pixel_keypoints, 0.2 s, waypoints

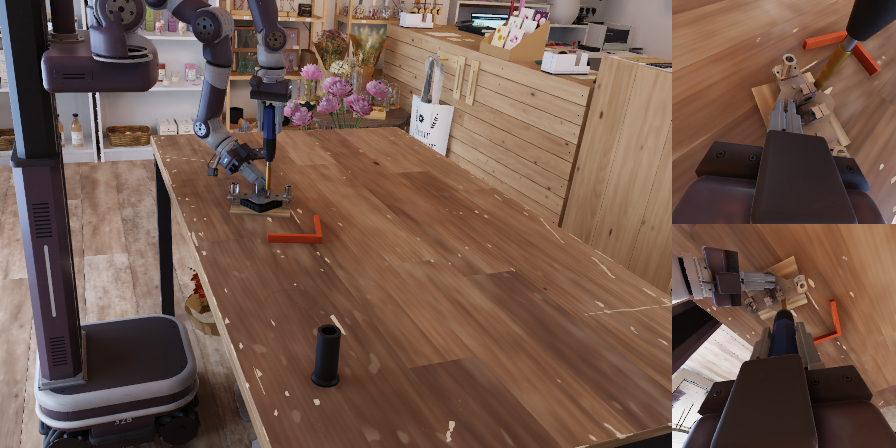R -168 -248 1613, -7 90 42, 99 13 -11, 34. L -202 -110 1735, 69 72 -9, -45 33 -83, 4. Base. Camera 1426, 7 -91 -40

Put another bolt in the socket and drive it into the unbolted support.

R435285502426353502442357503 L397394501423443499428438503 B500500500
